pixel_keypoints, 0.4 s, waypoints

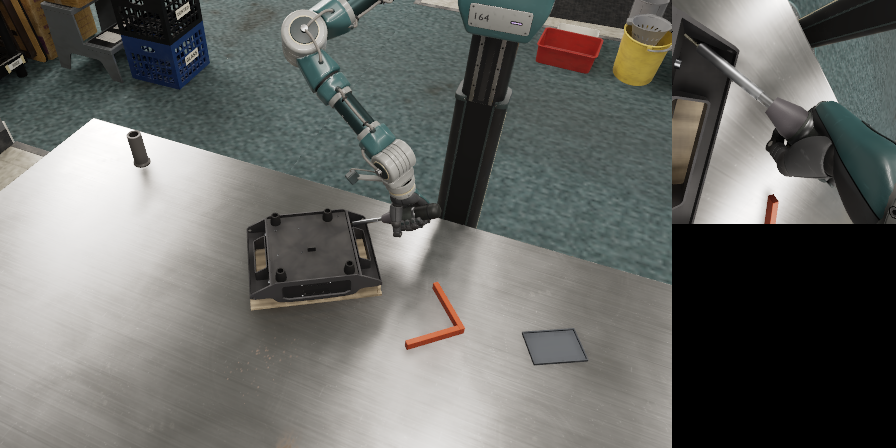R 166 40 1306, 12 98 16, 34 -19 92, 0, tips 36 63 103, 19 34 72, 5 33 72, -9 29 67, -21 28 66. Base. Camera 1010, 1 -70 -71

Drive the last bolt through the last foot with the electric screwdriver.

R566446510566523490568523491t498502499i502509483m499511488r499512487l500512479 B500500500
